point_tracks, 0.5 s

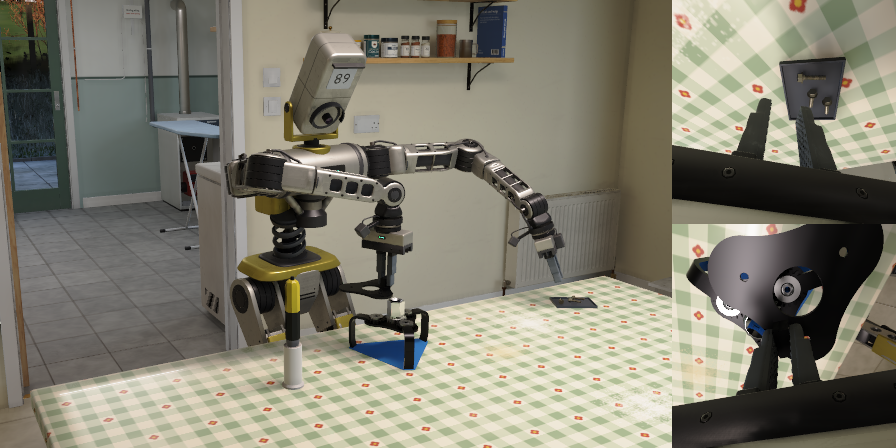R 117 130 1784, -1 97 23, -84 -14 53, 13. L 616 145 2111, 34 93 9, 34 -21 92, 26. Base. Camera 703, 0 -97 -23
0: (386.4, 228.7, 1.756)
1: (391.2, 279.6, 1.775)
2: (379.0, 277.1, 1.793)
10: (543.1, 234.9, 2.101)
11: (557.5, 273.0, 2.132)
12: (556.3, 277.5, 2.090)
base: (0.000, 0.000, 0.000)

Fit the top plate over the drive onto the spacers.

0: (411.5, 232.5, 1.762)
1: (413.9, 282.7, 1.784)
2: (406.1, 281.2, 1.795)
10: (559.3, 242.7, 2.138)
11: (571.2, 277.2, 2.187)
12: (576.8, 282.0, 2.143)
